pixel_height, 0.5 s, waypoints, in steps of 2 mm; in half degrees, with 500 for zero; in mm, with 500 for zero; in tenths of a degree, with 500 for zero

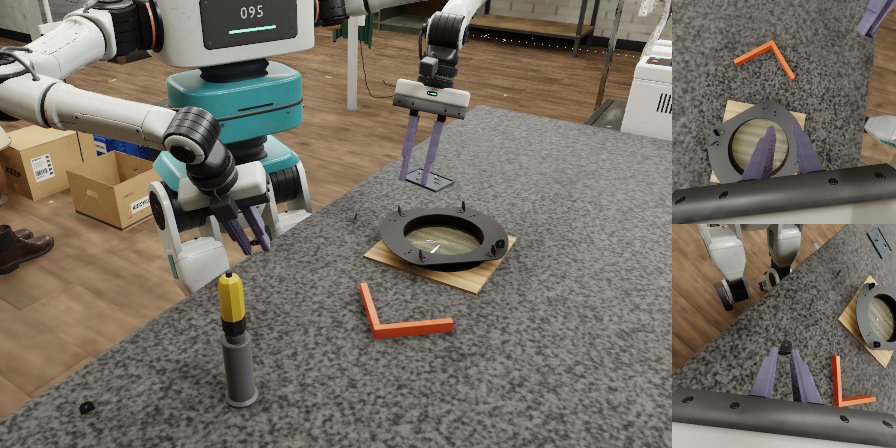R -136 524 857, 22 90 38, 97 -24 0, 21. L 144 466 1003, -19 95 -25, -96 -12 25, 28. Base. Camera 1400, 0 49 87, 100 0 0

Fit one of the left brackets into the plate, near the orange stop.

R298197458548538503498 L354148490472524502500 B500500500
